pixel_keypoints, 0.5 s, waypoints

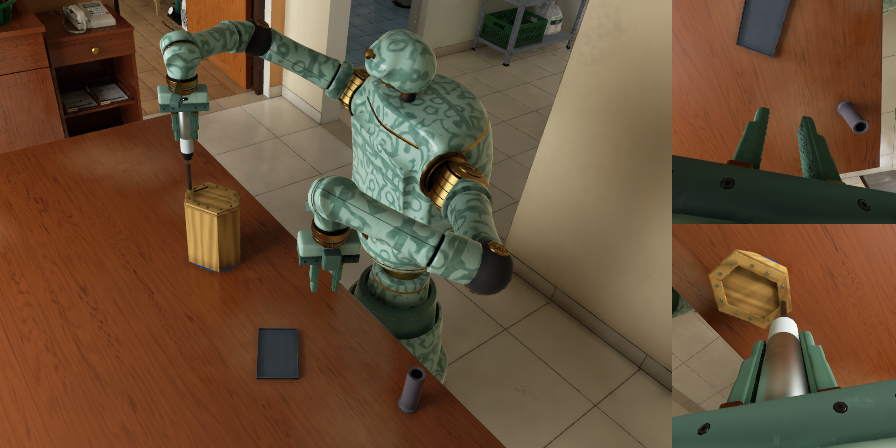R -360 -215 1449, -9 78 62, -96 9 -25, 31. L -23 117 1173, -9 78 62, 98 -3 19, 30. Base. Camera 1133, 9 -78 -62

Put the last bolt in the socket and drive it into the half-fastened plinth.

R347297500355366497347366502 L493518500
